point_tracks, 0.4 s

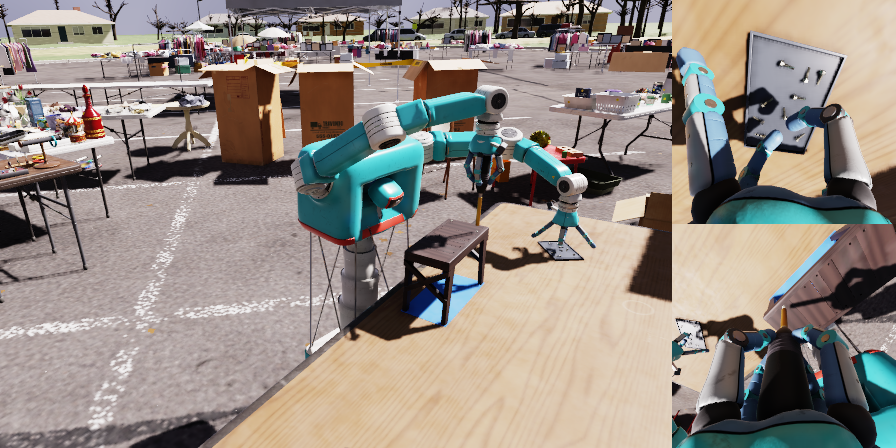R 400 -121 1275, 2 93 37, -81 -20 55, 28, tips 0 -20 122, 20 0 123, 0 21 122, -20 0 122. L 779 66 1609, 4 91 41, 54 -36 76, 11, tips 0 12 111, 92 0 112, 0 -12 111, -96 0 109. Base. Camera 722, -2 -93 -38
0: (485.6, 134.9, 1.230)
1: (489.8, 180.0, 1.262)
2: (472.7, 177.3, 1.288)
3: (0.000, -0.020, 0.122)
4: (0.020, 0.000, 0.123)
5: (0.000, 0.021, 0.122)
6: (-0.020, 0.000, 0.122)
10: (566.2, 210.1, 1.560)
11: (561.3, 240.4, 1.620)
12: (559.8, 244.0, 1.597)
13: (0.000, 0.012, 0.111)
14: (0.092, 0.000, 0.112)
15: (0.000, -0.012, 0.111)
16: (-0.096, 0.000, 0.109)
base: (0.000, 0.000, 0.000)

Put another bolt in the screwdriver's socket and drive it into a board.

0: (485.6, 134.6, 1.230)
1: (487.1, 179.2, 1.266)
2: (475.4, 177.5, 1.283)
3: (0.001, 0.003, 0.109)
4: (-0.014, -0.004, 0.100)
5: (0.008, -0.010, 0.102)
6: (0.006, -0.004, 0.107)
10: (564.5, 219.4, 1.562)
11: (560.3, 247.4, 1.631)
12: (558.7, 251.8, 1.609)
14: (0.096, 0.000, 0.109)
16: (-0.097, 0.000, 0.108)
